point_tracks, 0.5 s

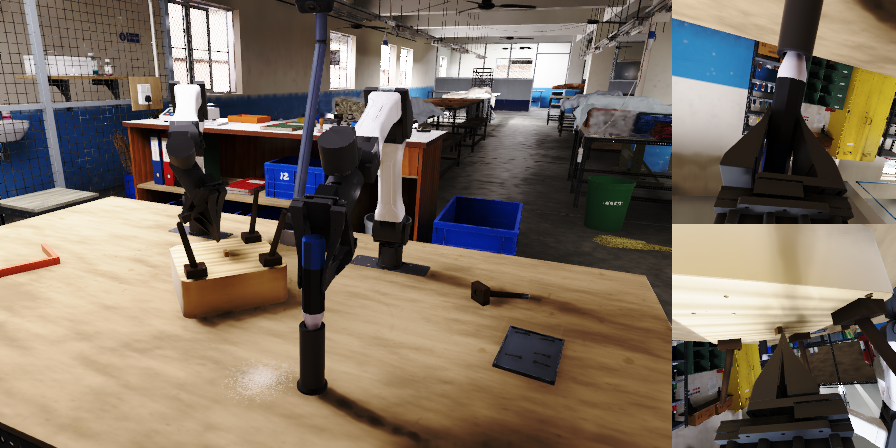R -270 30 1052, 57 79 -21, 61 -24 76, 0. L -33 85 672, -30 67 -68, 94 11 -31, 33. Camera 1220, 2 -95 -30
0: (188.5, 195.1, 1.077)
1: (211.9, 237.5, 1.044)
2: (219.0, 235.2, 1.059)
10: (336.9, 225.9, 0.754)
11: (329.6, 284.5, 0.664)
12: (295.3, 279.0, 0.680)

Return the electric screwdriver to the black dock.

0: (188.5, 195.0, 1.077)
1: (211.8, 237.4, 1.044)
2: (218.9, 235.1, 1.059)
10: (336.3, 229.0, 0.755)
11: (325.2, 287.5, 0.667)
12: (297.4, 282.9, 0.681)
